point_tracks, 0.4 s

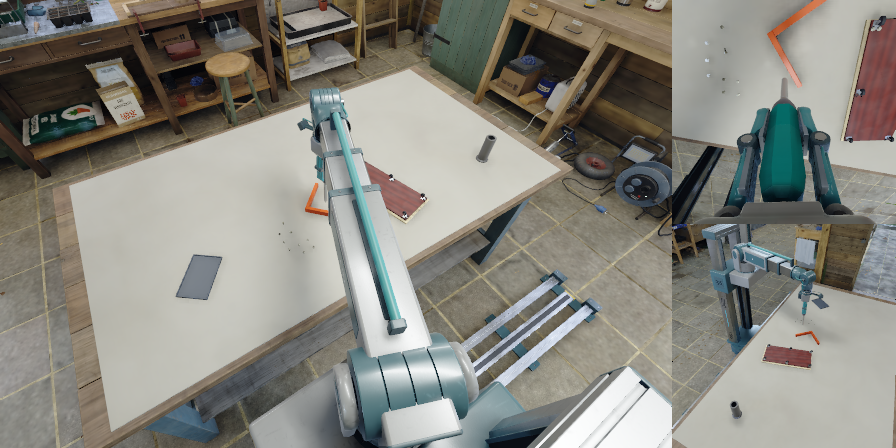R -31 -156 977, -2 61 79, 68 -57 46, 28. Base. Camera 902, 0 -61 -79
0: (324.5, 138.4, 0.882)
1: (319.1, 175.0, 0.966)
2: (330.2, 167.1, 0.988)
base: (0.000, 0.000, 0.000)

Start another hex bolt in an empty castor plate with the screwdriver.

0: (363.4, 129.2, 0.912)
1: (357.3, 162.7, 1.004)
2: (361.5, 159.6, 1.013)
